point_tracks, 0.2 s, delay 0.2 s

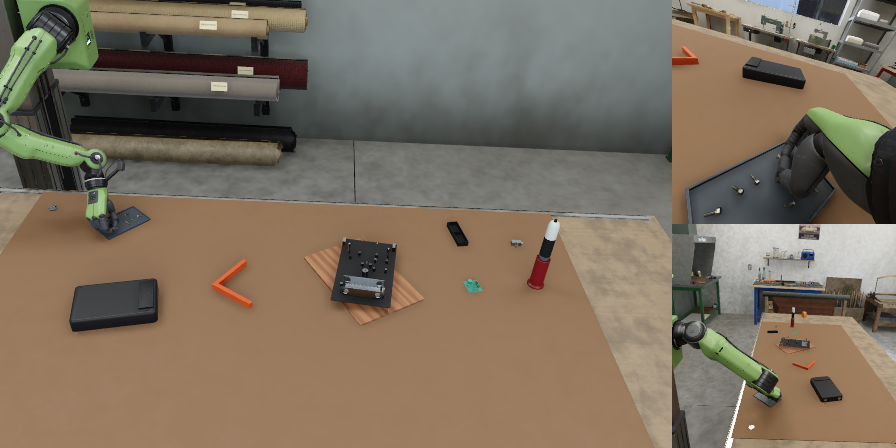R -674 22 1901, 29 80 53, -9 57 -82, 0, tips 18 38 106, 19 51 108, 7 45 63, -10 42 56. Base. Camera 1953, 4 -80 -60
0: (94.3, 198.1, 1.838)
1: (115.1, 228.5, 1.909)
2: (112.5, 232.3, 1.893)
3: (0.018, 0.038, 0.106)
4: (0.019, 0.051, 0.108)
5: (0.007, 0.045, 0.063)
6: (-0.010, 0.042, 0.056)
base: (0.000, 0.000, 0.000)

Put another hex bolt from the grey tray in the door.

0: (92.5, 192.3, 1.827)
1: (113.9, 223.6, 1.895)
2: (111.3, 227.3, 1.878)
3: (0.018, 0.044, 0.103)
4: (0.020, 0.045, 0.104)
